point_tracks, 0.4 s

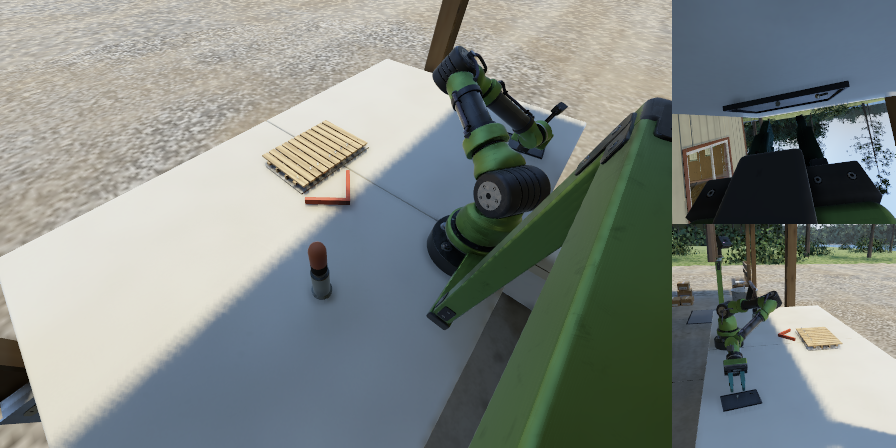R 667 -296 830, 57 -23 79, -76 -52 39, 34. Camera 1297, 0 -59 -80
0: (530.7, 135.7, 0.736)
1: (536.5, 140.5, 0.820)
2: (519.7, 134.6, 0.841)

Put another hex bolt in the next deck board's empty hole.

0: (530.0, 136.3, 0.737)
1: (535.4, 140.8, 0.822)
2: (520.1, 135.4, 0.842)
